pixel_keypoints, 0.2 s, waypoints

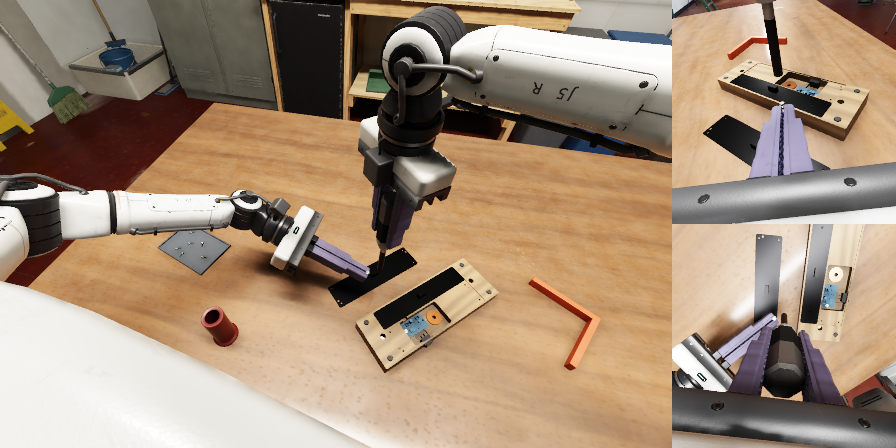R 80 11 467, 0 64 77, 46 68 -57, 30. L 50 97 589, 87 48 8, -34 72 -61, 2. Base. Head 23 50. Camera 592, 0 -64 -77

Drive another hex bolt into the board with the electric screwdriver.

R561421498543496492556522504 L481536519533581497535571491 B500500500 E500500
